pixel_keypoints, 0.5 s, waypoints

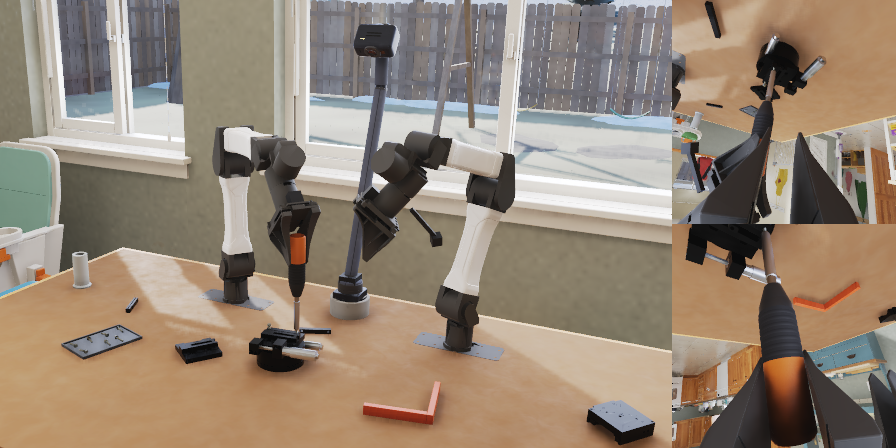R -82 74 1506, 31 87 -39, 89 -12 45, 36. L 66 62 1470, -67 71 23, -3 29 -96, 24. Camera 728, 2 -96 -28

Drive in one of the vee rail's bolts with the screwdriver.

R444479501450554502470550499 L571481500531549500531538500
